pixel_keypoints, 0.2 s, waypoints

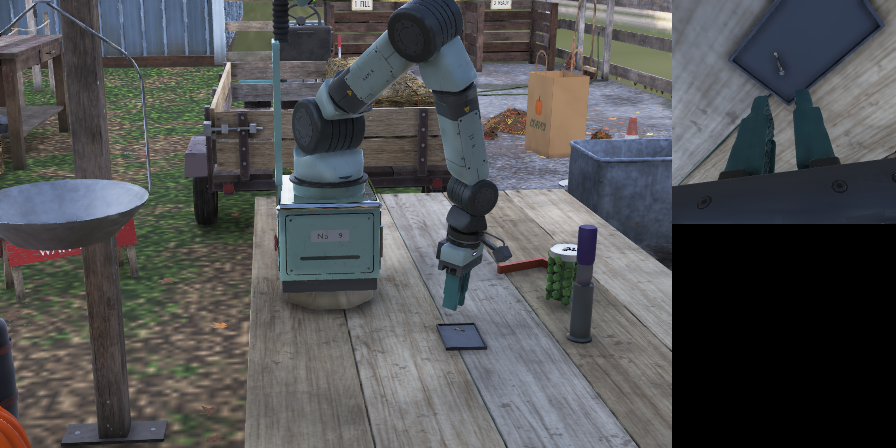R 229 149 1714, -11 93 36, -55 25 -80, 20. Camera 694, 0 -96 -28

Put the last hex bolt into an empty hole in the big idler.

R626541504618620503611630502
